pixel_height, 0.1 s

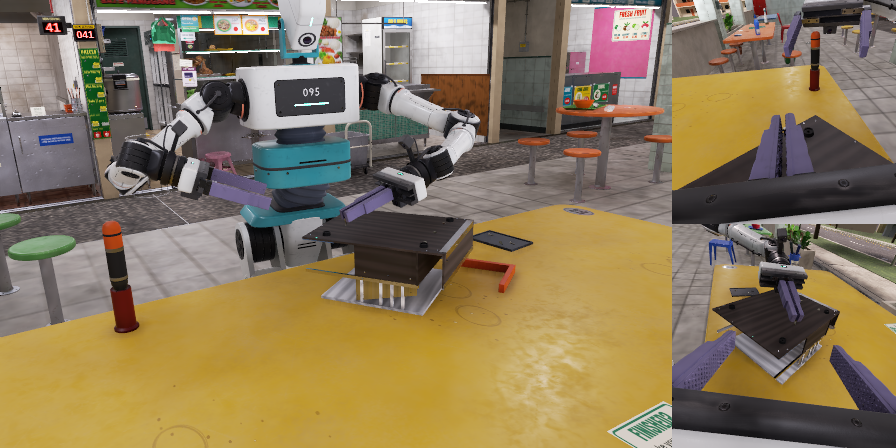R -164 261 1097, 92 36 18, 19 0 -98, 128. L 15 311 1105, -82 30 -49, -52 -5 85, 6. Base. Camera 500, -1 29 96, 100 4 0

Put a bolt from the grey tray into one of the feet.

R261194239500500500500 L343215186498500504494 B500500500
